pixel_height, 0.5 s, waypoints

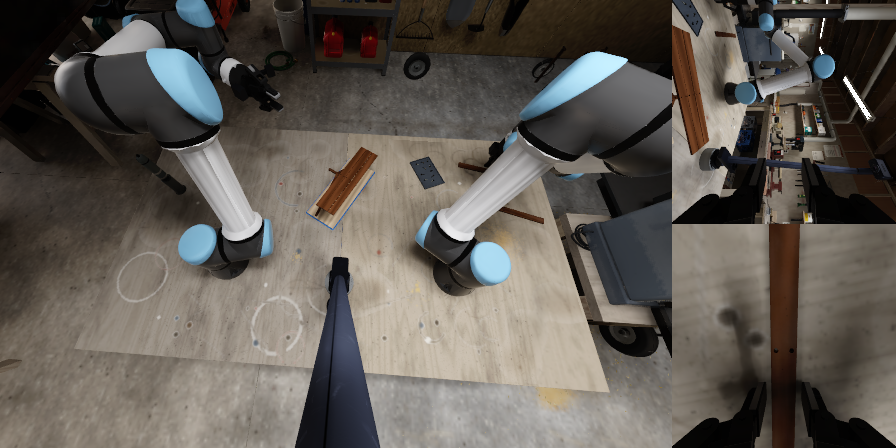R 662 806 592, 0 100 0, -28 0 -96, 34. L -181 471 580, 78 0 -63, 0 -100 0, 34. Camera 839, 0 93 37, 100 0 0

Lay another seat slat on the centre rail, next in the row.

R487167023500500500500
